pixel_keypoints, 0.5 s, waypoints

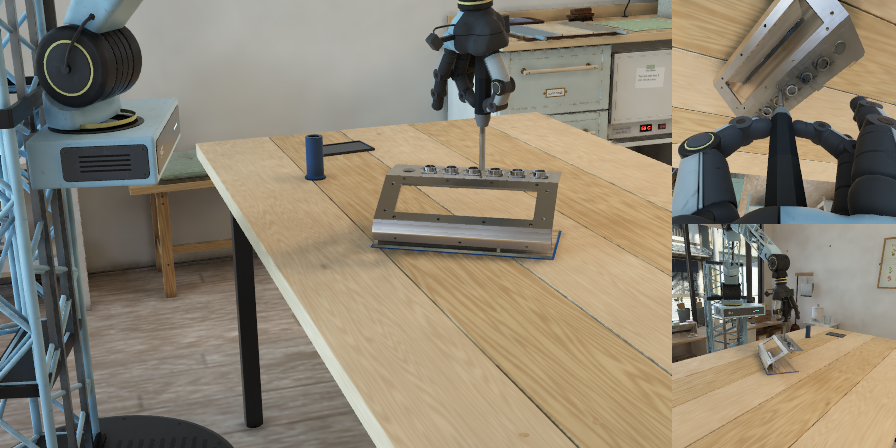R 256 -206 1747, 11 91 40, -47 -31 83, 21, tips 0 -26 158, 30 95 177, 0 19 160, -30 95 176. Camera 579, -3 -95 -31

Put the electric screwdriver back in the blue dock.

R639217498648319502639315495t500512495i500500500m500480488r500500500
